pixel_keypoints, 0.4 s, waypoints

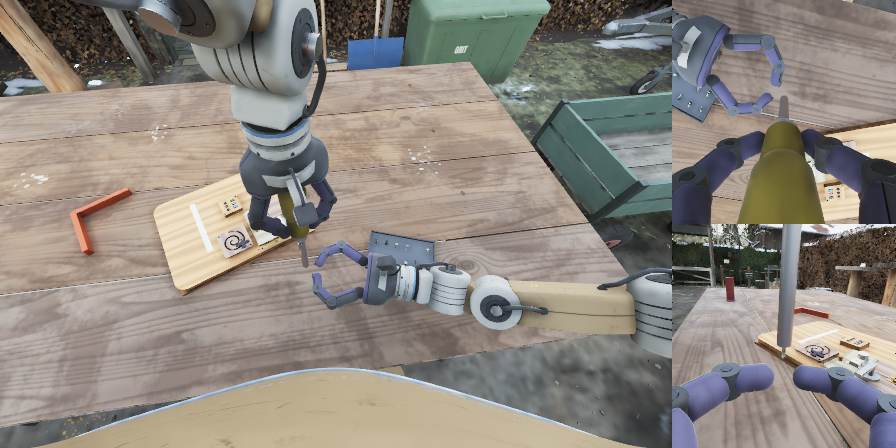R -42 81 510, -98 -13 11, 17 -83 52, 12, tips 0 -15 129, 0 14 130. L -53 2 390, 0 55 83, -92 32 -21, 22, tips 0 19 146, 0 -20 146. Base. Head 0 57. Camera 572, 0 -54 -84

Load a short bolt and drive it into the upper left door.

R565546492502572546501546533t500500500i500500500 L413369672424460642440461619t500470485i500544471
